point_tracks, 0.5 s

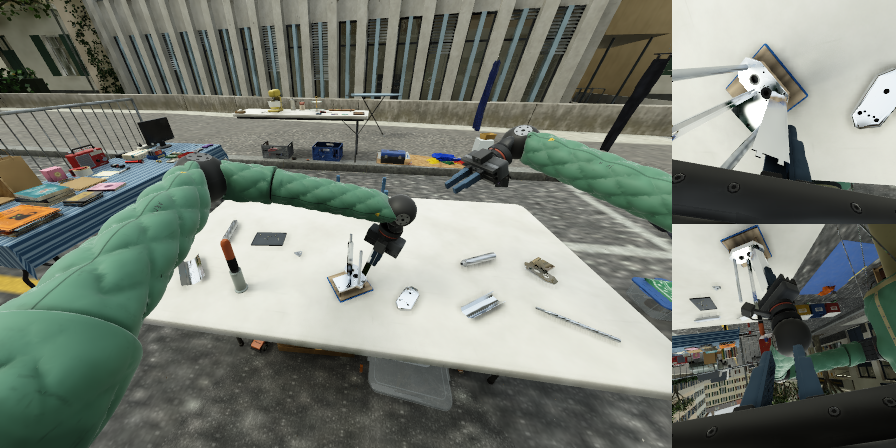R 330 -106 628, -83 56 8, 29 54 -79, 22. L 125 122 735, -23 76 61, 83 48 -29, 0. Base. Camera 664, 0 -83 -56
0: (490.2, 160.3, 0.619)
1: (447.4, 182.2, 0.645)
2: (458.0, 188.2, 0.612)
10: (386.7, 233.4, 0.662)
11: (375.8, 261.8, 0.732)
12: (370.4, 258.5, 0.738)
base: (0.000, 0.000, 0.000)

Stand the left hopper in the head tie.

0: (490.2, 160.2, 0.619)
1: (447.5, 182.2, 0.645)
2: (458.1, 188.2, 0.612)
10: (384.8, 235.2, 0.668)
11: (374.1, 263.2, 0.738)
12: (368.8, 259.9, 0.744)
